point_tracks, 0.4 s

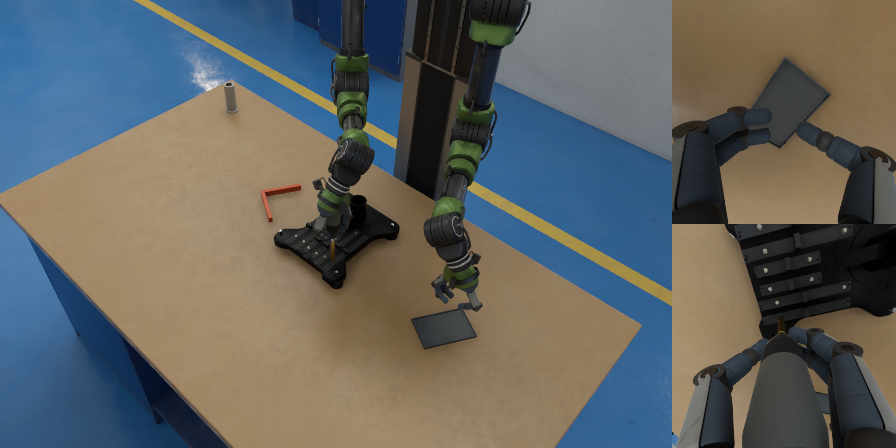R -7 17 1619, 0 67 74, 77 -48 43, 19, tips 0 -22 144, 12 13 146, -12 14 147. L 304 206 1554, -1 70 71, 72 50 -48, 24, tips 0 21 130, 12 -20 131, -12 -20 131. Base. Camera 1330, 2 -70 -71
0: (332.2, 198.0, 1.530)
1: (326.8, 232.8, 1.611)
2: (337.9, 225.8, 1.628)
3: (0.000, -0.022, 0.144)
4: (0.012, 0.013, 0.146)
5: (-0.012, 0.014, 0.147)
10: (460.5, 273.2, 1.468)
11: (460.1, 308.0, 1.543)
12: (446.2, 298.4, 1.564)
13: (0.000, 0.021, 0.130)
14: (0.012, -0.020, 0.131)
15: (-0.012, -0.020, 0.131)
base: (0.000, 0.000, 0.000)

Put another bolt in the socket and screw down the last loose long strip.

0: (332.1, 199.4, 1.533)
1: (328.8, 232.7, 1.617)
2: (335.7, 228.4, 1.627)
3: (0.000, 0.000, 0.134)
4: (0.012, -0.003, 0.139)
5: (-0.012, -0.007, 0.138)
10: (460.6, 273.1, 1.468)
11: (460.1, 307.9, 1.543)
12: (446.2, 298.4, 1.564)
13: (0.000, 0.021, 0.129)
